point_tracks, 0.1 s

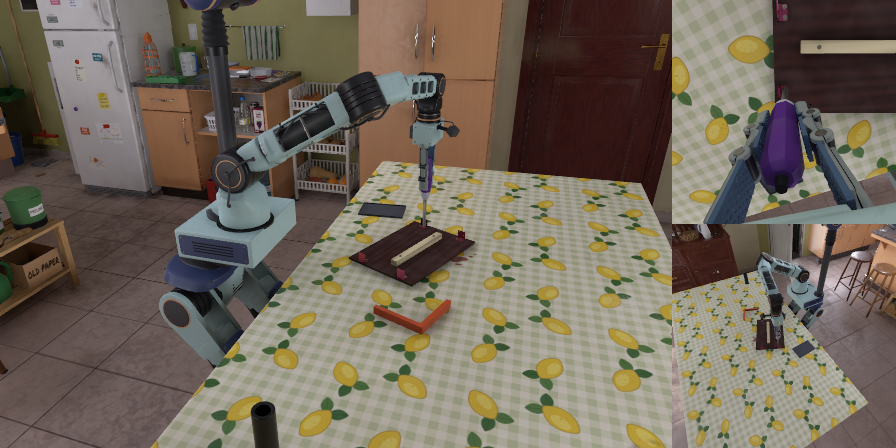R 266 -127 1541, 4 89 45, -48 41 -78, 28. Base. Camera 726, -3 -90 -43
0: (426.9, 140.8, 1.487)
1: (427.9, 177.2, 1.559)
2: (422.3, 182.8, 1.522)
base: (0.000, 0.000, 0.000)

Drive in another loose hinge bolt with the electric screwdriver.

0: (427.0, 142.7, 1.490)
1: (427.3, 179.5, 1.558)
2: (422.8, 184.0, 1.528)
